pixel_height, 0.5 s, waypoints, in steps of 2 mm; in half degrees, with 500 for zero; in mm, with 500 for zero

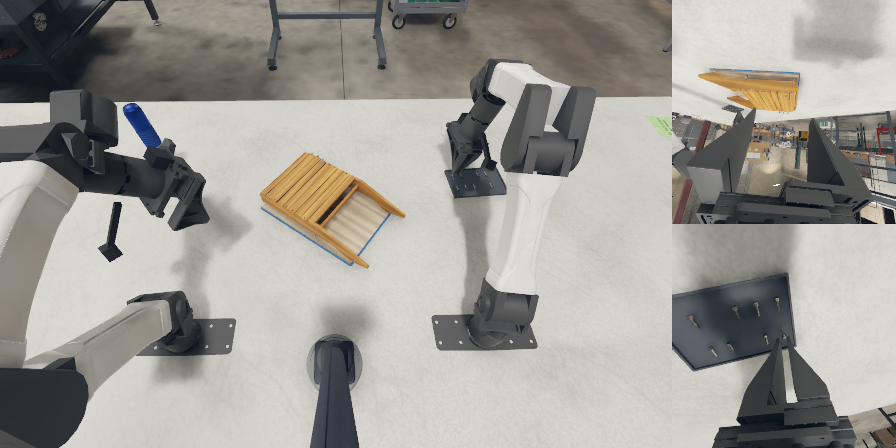R 324 604 567, -18 98 2, -98 -17 -14, 10. L -263 452 332, 47 75 46, -67 -3 74, 70. Camera 1392, 0 84 55, 100 0 0

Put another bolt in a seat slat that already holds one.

R455171392498502500501 L192206470
